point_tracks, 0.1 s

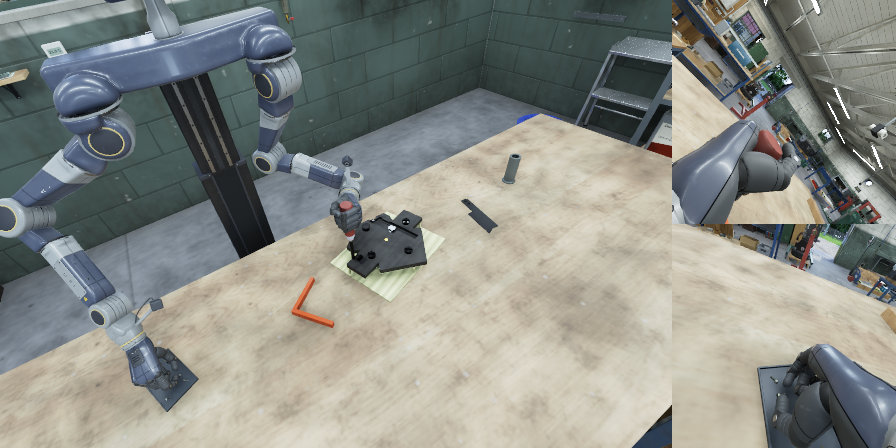R -416 396 849, 40 60 69, 33 60 -72, 4, tips 18 33 106, 18 61 108, 6 43 74, -10 40 66, -22 39 59. L -16 -6 843, -70 46 -55, -71 -34 62, 0, tips 36 -63 102, 20 -35 72, 5 -33 71, -9 -30 66, -22 -30 63. Base. Camera 829, -12 -72 -68
0: (139.4, 359.1, 0.766)
1: (176.8, 369.1, 0.858)
2: (176.6, 377.7, 0.840)
3: (0.018, 0.033, 0.106)
4: (0.018, 0.061, 0.108)
5: (0.006, 0.043, 0.074)
6: (-0.010, 0.040, 0.066)
7: (-0.022, 0.039, 0.059)
10: (359.2, 201.2, 0.909)
11: (326.4, 219.4, 0.849)
12: (331.7, 222.0, 0.837)
13: (0.036, -0.063, 0.102)
14: (0.020, -0.035, 0.072)
15: (0.005, -0.033, 0.071)
16: (-0.009, -0.030, 0.066)
17: (-0.022, -0.030, 0.063)
base: (0.000, 0.000, 0.000)

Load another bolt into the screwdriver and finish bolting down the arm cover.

0: (139.9, 360.1, 0.768)
1: (177.1, 370.0, 0.860)
2: (176.9, 378.6, 0.842)
5: (0.006, 0.044, 0.074)
7: (-0.021, 0.039, 0.059)
10: (359.5, 202.9, 0.913)
11: (326.7, 220.4, 0.852)
12: (332.1, 223.1, 0.839)
13: (0.034, -0.065, 0.101)
14: (0.021, -0.044, 0.056)
15: (0.005, -0.045, 0.058)
16: (-0.011, -0.043, 0.054)
17: (-0.022, -0.039, 0.047)
